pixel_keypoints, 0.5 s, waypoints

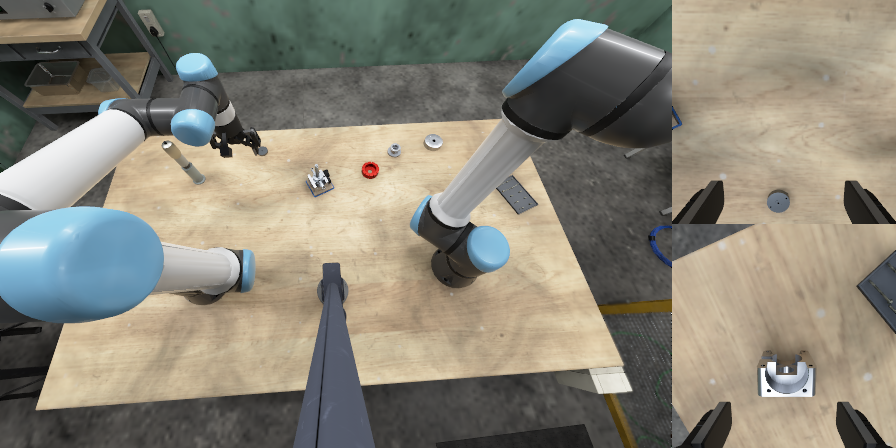R 641 -351 923, -1 38 92, -31 88 -37, 77. L -309 -235 799, 0 38 92, -100 6 -3, 85. Camera 839, 0 -38 -92

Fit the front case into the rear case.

R680341560660362552658389554 L390350500
